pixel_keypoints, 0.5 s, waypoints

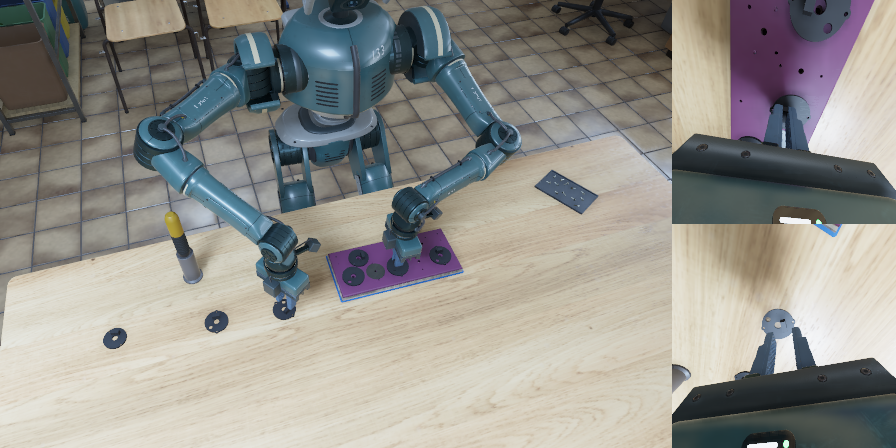R -113 170 1126, -1 64 77, 81 46 -38, 24. L 152 86 1225, -2 61 79, 27 77 -58, 7. Base. Camera 1031, 1 -64 -77

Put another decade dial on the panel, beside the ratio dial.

R446574516443610514458625514 L567506504561554505560545502 B500500500
